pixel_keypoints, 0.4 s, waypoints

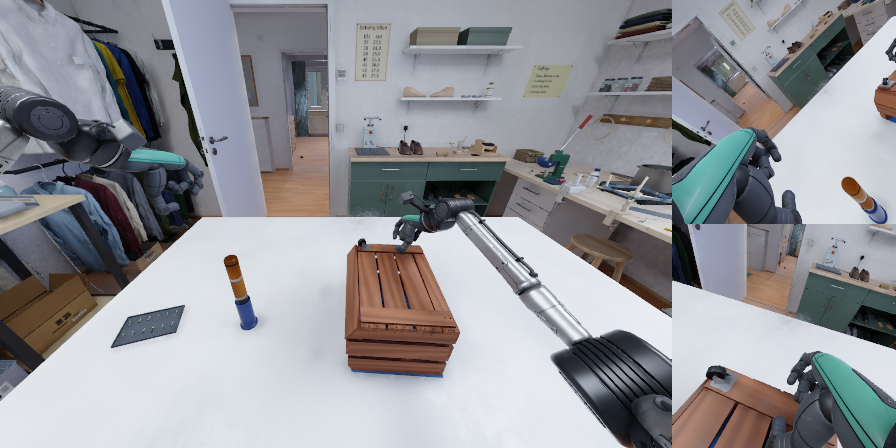R 178 64 676, -39 79 47, 7 -49 87, 27, tips 17 18 107, 16 76 108, 6 44 74, -10 41 66, -22 39 59. L -306 -43 462, 5 77 64, -25 63 -74, 25, tips 16 -19 107, 16 -75 108, 7 -44 74, -10 -40 66, -21 -39 60. Base. Head 0 23. Camera 1329, 0 -87 -49

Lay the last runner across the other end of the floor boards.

R579484503558540497555524508t500500500i500500500m500500500r500500500l500500500 L319382499344476504358460495t500500500i500500500m500500499r500500500l500500500
